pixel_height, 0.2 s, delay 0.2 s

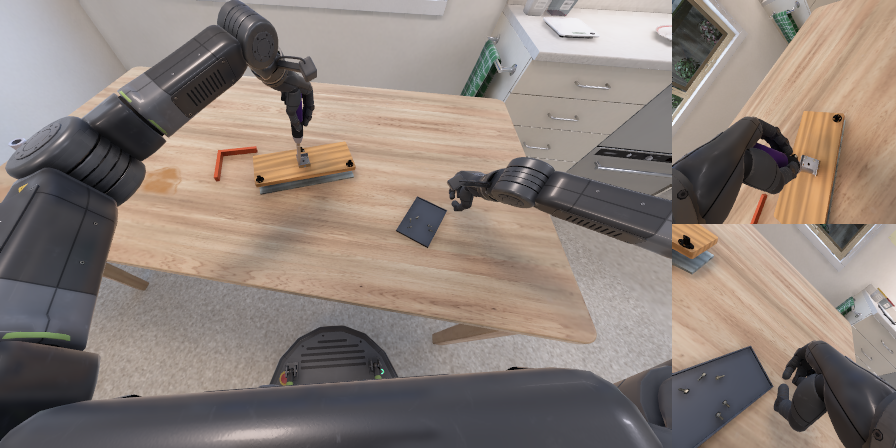R 324 498 382, -1 100 0, 7 0 100, 1, tips 17 36 106, 18 59 108, 7 44 74, -10 40 66, -21 39 60. L -91 351 523, -8 100 -4, -49 -8 -87, 15, tips 22 -34 123, 24 -60 124, 7 -67 124, -11 -43 56, -22 -42 51. Base. Head -3 53. Camera 555, 0 85 53, 100 0 0

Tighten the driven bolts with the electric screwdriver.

R452202057500500500501t500500500i500500500m500500500r500500500l500500500 L294120205500500501504t500502500i500497500m500497500r500500499l501500500 B500500500
